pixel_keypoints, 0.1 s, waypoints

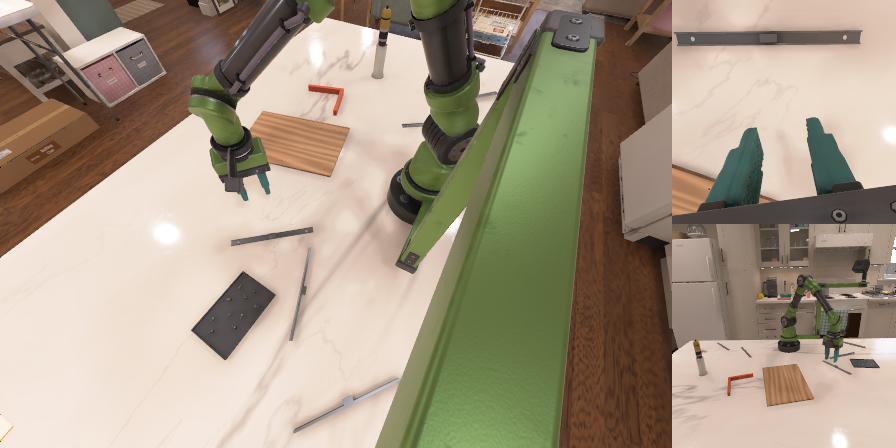R -184 -77 548, -2 47 88, -93 31 -18, 40. Camera 530, 0 -50 -87

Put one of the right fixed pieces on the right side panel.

R408426473439477471412484479
